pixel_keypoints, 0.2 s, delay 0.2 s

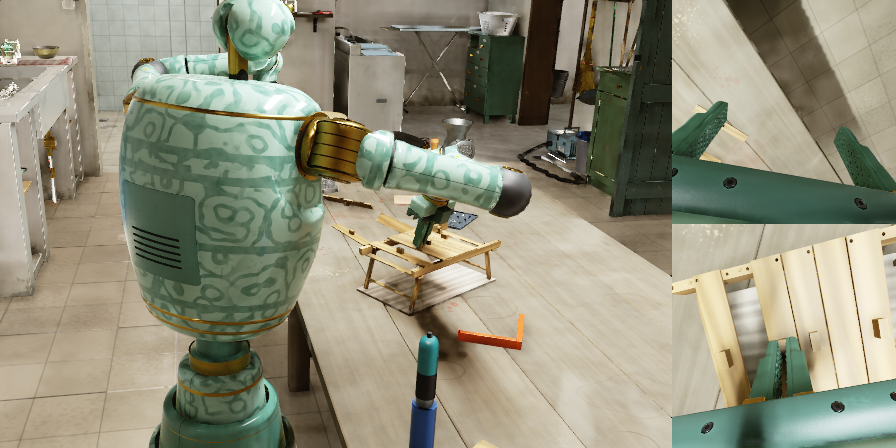R 198 39 1726, -23 81 54, 75 -21 63, 7. L -187 -224 1943, -2 94 34, -83 -21 52, 110. Base. Camera 1507, 2 -94 -34

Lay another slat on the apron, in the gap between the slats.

R597461500580525501585522498 L429306500 B500500500
